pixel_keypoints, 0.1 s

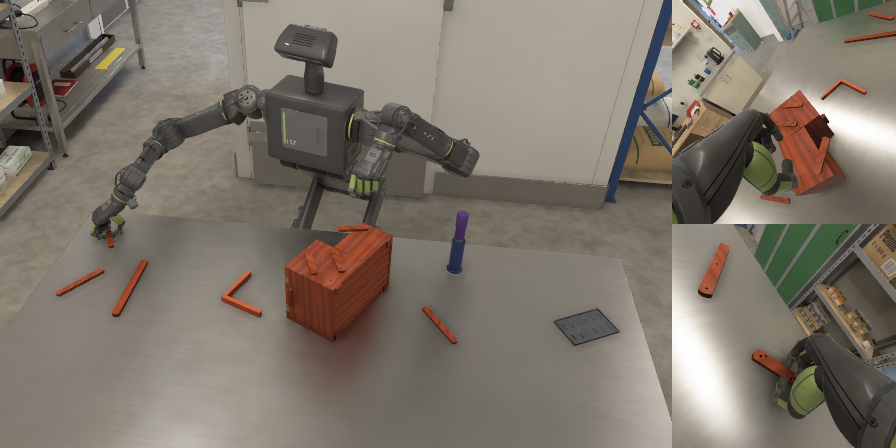R -722 45 2150, -2 80 60, -93 21 -31, 5, tips 18 34 106, 18 61 107, 6 45 63, -11 43 56, -22 42 51. L 74 -79 1798, -2 80 60, 62 -46 63, 18, tips 17 -24 106, 17 -70 108, 7 -43 74, -10 -40 66, -21 -39 59. Base. Camera 2090, 1 -80 -60

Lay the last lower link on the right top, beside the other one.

R268473499277517499272519500t500505498i501494498m500499500r500500500l500500500 L526398498526450499519457502i500501500m500500500r500500499l500500500 B500500500
